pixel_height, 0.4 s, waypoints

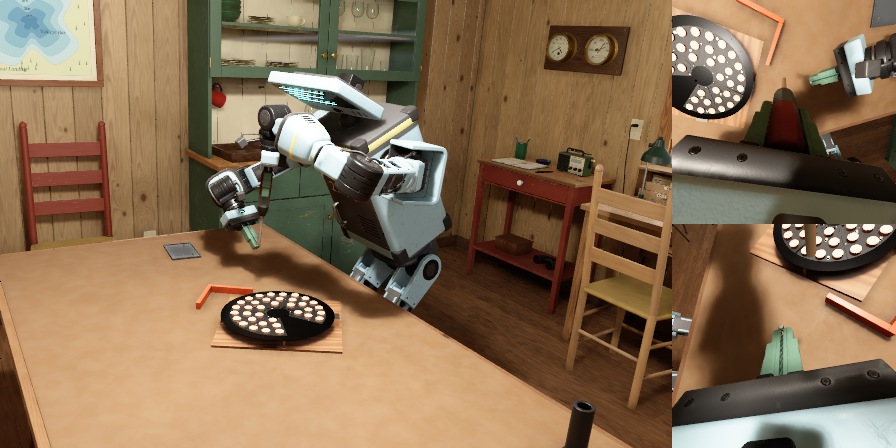R -211 609 1757, 55 69 -47, -69 5 -72, 2. L -173 411 1655, -11 99 9, -10 -10 99, 32. Base. Camera 719, 2 29 96, 100 -6 0

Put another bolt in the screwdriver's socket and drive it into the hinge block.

R256244111493496503498 L268184308502505503468 B500500500
